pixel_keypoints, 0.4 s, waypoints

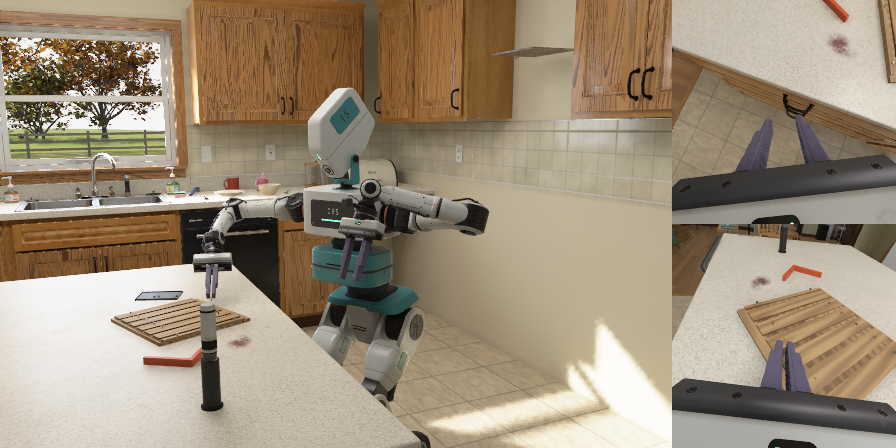R -411 228 1967, 11 67 -73, -99 4 -11, 6. L 39 149 1710, -25 95 -18, -79 -9 61, 40. Base. Camera 594, -1 -99 -16

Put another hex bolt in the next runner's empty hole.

R375570488377607484371607485 L523516500 B500500500
